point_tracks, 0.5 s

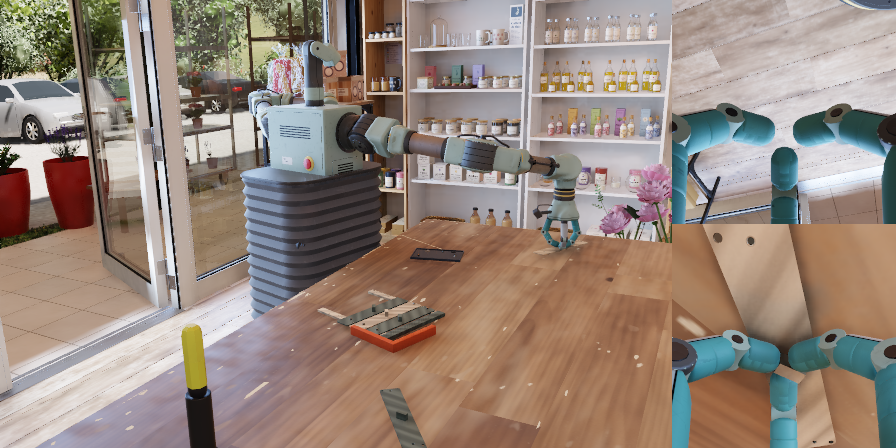R 671 71 1926, 3 97 25, 21 -25 95, 8, tips 0 -12 132, 11 6 132, -11 6 132. L -23 -242 2604, 4 97 25, -30 25 -92, 15, tips 0 15 132, 13 -8 133, -14 -8 133. Base. Camera 592, -3 -97 -25
0: (562.4, 207.5, 1.896)
1: (560.7, 248.1, 1.913)
2: (559.6, 245.4, 1.939)
3: (0.000, -0.012, 0.132)
4: (0.011, 0.006, 0.132)
5: (-0.011, 0.006, 0.132)
10: (328.1, 133.2, 2.573)
11: (328.0, 163.7, 2.587)
12: (330.7, 162.3, 2.620)
13: (0.000, 0.015, 0.132)
14: (0.013, -0.008, 0.133)
15: (-0.014, -0.008, 0.133)
base: (0.000, 0.000, 0.000)

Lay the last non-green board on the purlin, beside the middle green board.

0: (550.5, 192.5, 1.925)
1: (549.6, 232.5, 1.942)
2: (547.3, 230.3, 1.967)
3: (0.000, -0.011, 0.132)
4: (0.009, 0.005, 0.131)
5: (-0.009, 0.005, 0.131)
